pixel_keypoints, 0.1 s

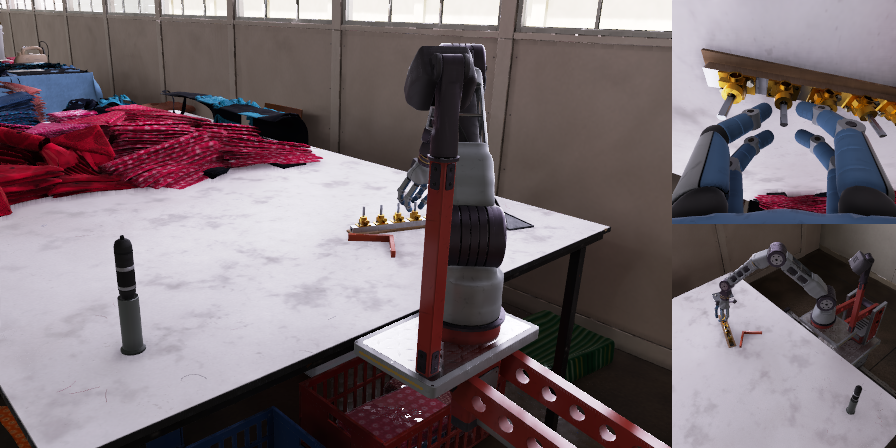R 238 -65 1917, -22 79 58, -82 16 -54, 26, tips 18 -20 146, 18 21 147, -18 21 146, -18 -21 146. Base. Camera 635, 2 -94 -33

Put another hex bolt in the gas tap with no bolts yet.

R587407495579454494571456497t500500500i500500500m500500500r500500500 B500500500
